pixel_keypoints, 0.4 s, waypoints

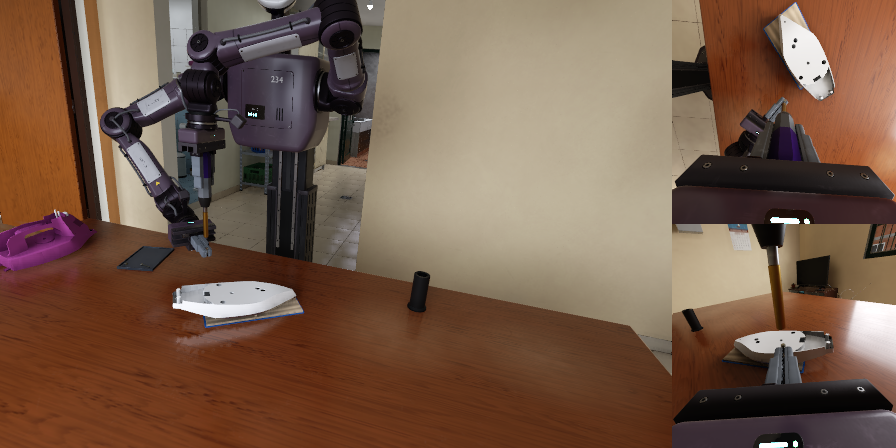R -325 68 935, 59 47 -65, -78 14 -61, 2. L -307 -99 873, -9 94 32, -28 29 -92, 29. Base. Camera 493, 8 -94 -32

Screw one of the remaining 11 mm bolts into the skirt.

R353505500376538503364541498 L367355500366435515371433485 B500500500
